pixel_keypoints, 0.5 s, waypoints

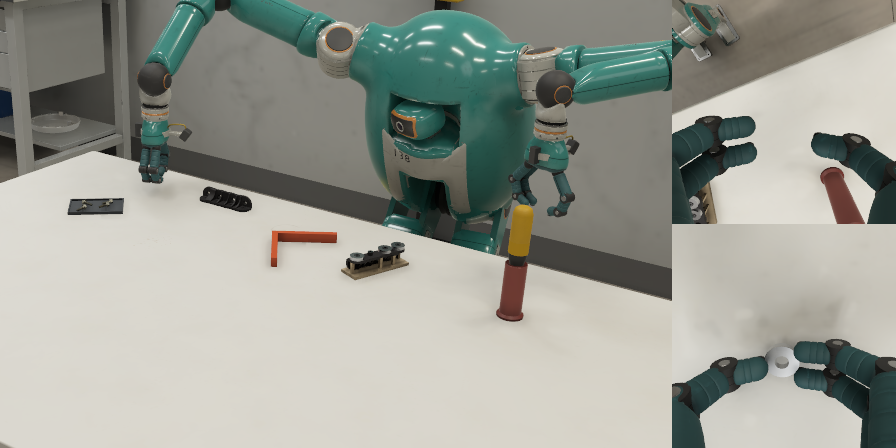R -407 -99 2150, -5 92 38, -16 37 -92, 19, tips 0 -21 129, 12 15 130, -12 15 130. L 386 -25 1790, -4 92 38, 58 33 -74, 41, tips 0 29 129, 12 -29 131, -12 -28 131. Base. Camera 772, 5 -92 -38

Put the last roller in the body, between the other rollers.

R345336471347415465346419470t500504499i500497499m500497499 L709389500714488499688470501t500501501i500500500m500500500 B500500500
